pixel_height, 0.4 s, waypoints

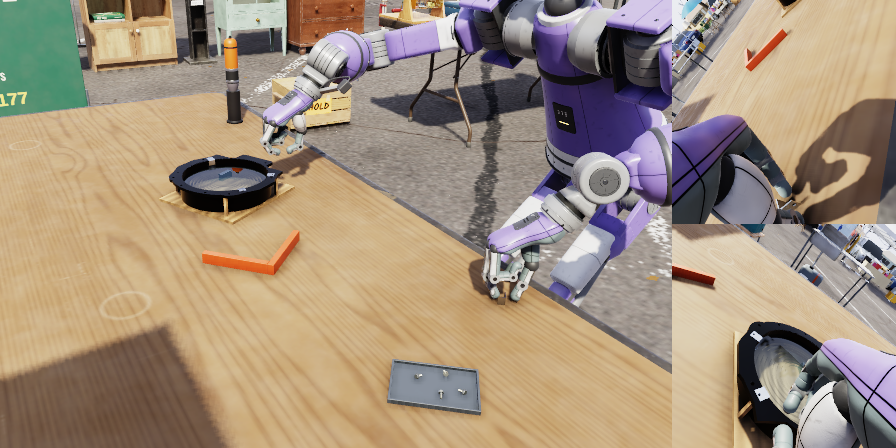R -104 450 1207, -5 100 -2, -87 -5 -49, 5, tips 17 33 106, 18 62 108, 7 43 74, -10 40 66. L 278 513 788, -3 98 -18, 99 0 -16, 6, tips 15 -31 125, 16 -62 125, 6 -44 74, -10 -40 66. Base. Camera 531, 1 45 89, 100 -2 0

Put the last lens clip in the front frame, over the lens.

Rt500500500i500500500m500500500r500500500 L505290018500500500494t500490500i501508500m500500500r500500500 B500500500
